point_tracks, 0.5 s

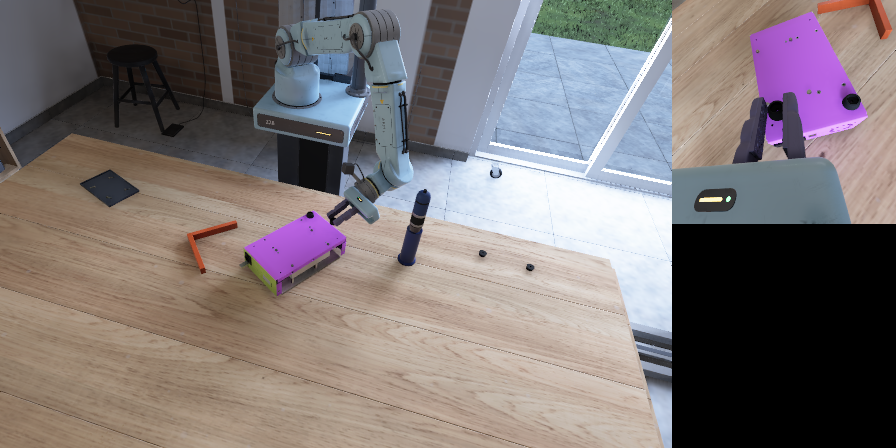R -7 -21 1046, -79 58 -18, -56 -59 58, 18. Base. Camera 825, 7 -72 -69
0: (370.2, 186.9, 1.067)
1: (336.5, 219.0, 1.035)
2: (328.0, 210.1, 1.057)
base: (0.000, 0.000, 0.000)

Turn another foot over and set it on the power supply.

0: (375.1, 203.6, 1.098)
1: (341.5, 231.1, 1.053)
2: (333.8, 223.1, 1.072)
